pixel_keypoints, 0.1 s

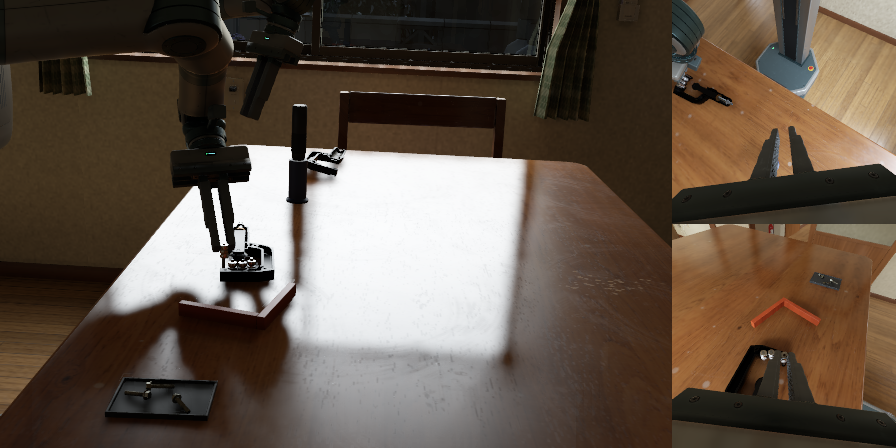R -181 29 1269, 21 89 -40, -96 10 -28, 13. L -177 -231 1635, -35 94 5, -63 -27 73, 18. Base. Camera 490, 4 -95 -31

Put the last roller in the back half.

R375432500393527499380529502 L434251500409330500419334500 B500500500
